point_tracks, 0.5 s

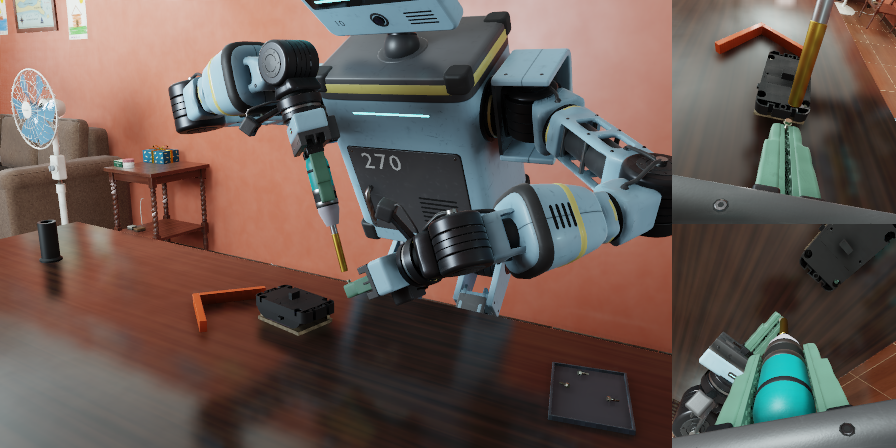R -17 -44 936, 26 96 1, -16 4 99, 35. L 29 97 925, -62 34 70, 69 -18 70, 2. Base. Camera 414, -1 -97 -25
0: (303.0, 117.9, 0.936)
1: (326.3, 192.3, 0.909)
2: (321.2, 195.3, 0.963)
10: (410.8, 263.9, 0.841)
11: (359.3, 285.7, 0.933)
12: (349.5, 289.4, 0.918)
base: (0.000, 0.000, 0.000)

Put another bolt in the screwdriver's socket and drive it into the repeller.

0: (302.5, 118.6, 0.935)
1: (324.4, 193.9, 0.926)
2: (322.6, 195.0, 0.946)
10: (408.9, 263.7, 0.844)
11: (357.5, 285.7, 0.935)
12: (348.5, 289.2, 0.921)
